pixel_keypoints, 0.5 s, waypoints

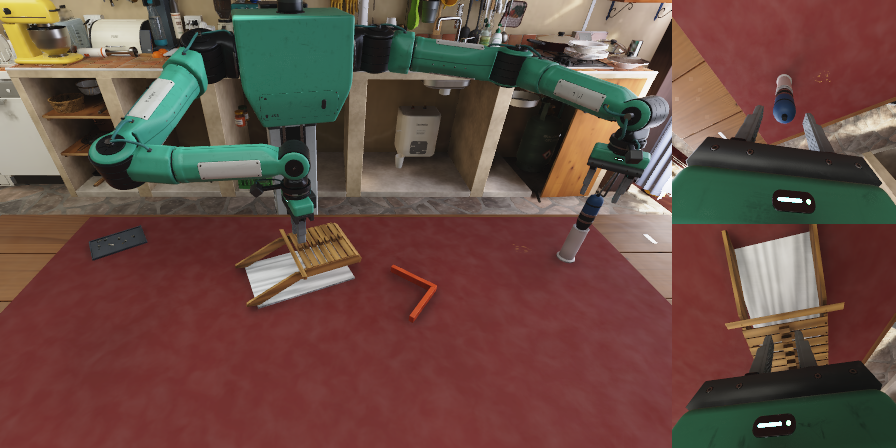R -95 25 909, -1 80 60, -40 -55 73, 32. L 680 -79 915, -1 80 60, -81 -35 46, 60. Base. Camera 700, 1 -80 -60

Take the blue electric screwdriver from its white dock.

R460454500465522500459505500 L770425546733477542767491543 B500500500
